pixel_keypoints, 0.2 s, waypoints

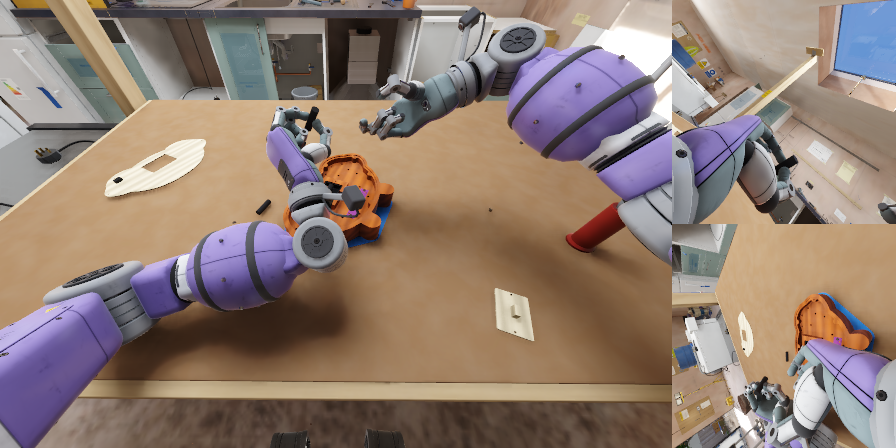R 50 -184 370, -89 24 -38, -31 27 91, 31, tips 16 15 107, 16 79 108, 7 43 74, -10 40 66. L -40 -178 382, 33 -80 50, 87 46 16, 1, tips 18 -34 106, 19 -56 108, 6 -44 65, -10 -42 58. Base. Head 0 50. Camera 1145, 0 -64 -77

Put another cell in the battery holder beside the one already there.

R568324467514314467503345459t499499499i500499500m500500500r500500499 L463413463502333426494325428t501496499i501503499m500500500r500500500 B500500500
